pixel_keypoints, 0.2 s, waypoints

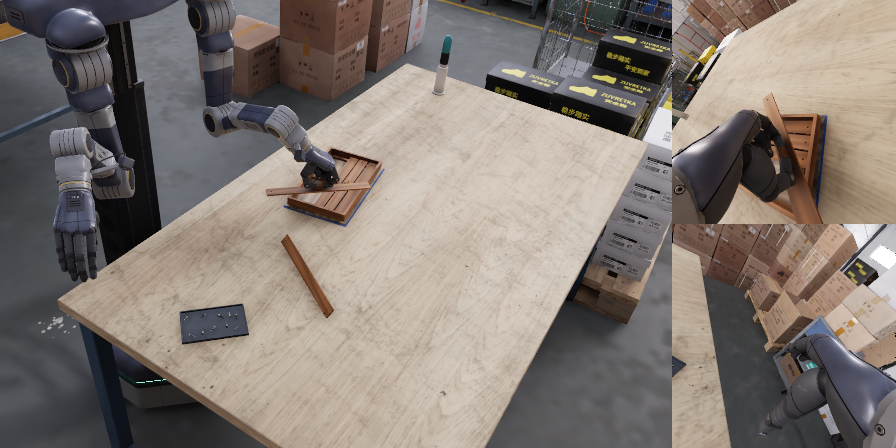R -491 73 1291, -1 91 42, 27 41 -87, 96, tips 15 -12 123, 21 106 124, 4 106 125, -13 107 122, -28 104 102. L -48 -98 1785, -10 78 62, -96 8 -27, 5, tips 17 -33 106, 18 -62 107, 7 -44 66, -10 -41 59, -21 -40 53. Base. Camera 1115, 7 -78 -62

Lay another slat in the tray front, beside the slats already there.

L489387511482442510487441510t500497499i500503499m500500500r500500500l500500500 B500500500
